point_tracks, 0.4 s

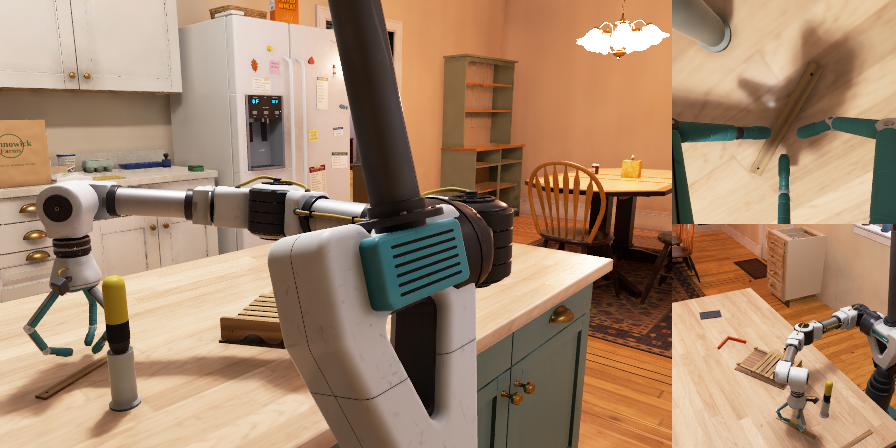R -457 252 950, 2 98 20, -94 -5 33, 38, tips 0 -25 168, 22 13 167, -22 13 167. Base. Camera 446, -1 -98 -20
0: (77.7, 298.1, 0.926)
1: (97.7, 362.7, 0.940)
2: (73.1, 358.3, 0.960)
3: (0.000, -0.025, 0.168)
4: (0.022, 0.013, 0.167)
5: (-0.022, 0.013, 0.167)
base: (0.000, 0.000, 0.000)

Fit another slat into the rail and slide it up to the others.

0: (74.2, 305.5, 0.925)
1: (94.2, 369.8, 0.941)
2: (69.0, 365.4, 0.958)
3: (0.000, -0.024, 0.168)
